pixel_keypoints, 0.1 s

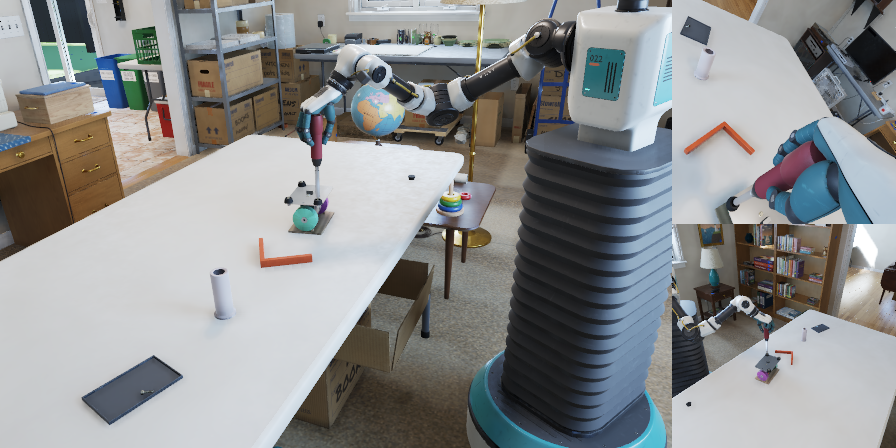R -50 -218 1418, -3 92 39, -93 11 -34, 23, tips 16 28 124, 24 65 125, 6 67 125, -10 43 56, -22 42 51. Base. Camera 682, -4 -90 -43

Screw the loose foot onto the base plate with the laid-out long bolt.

R481304500486373498475375502t501518494i499494499m500490497r500499500l500500500 B500500500
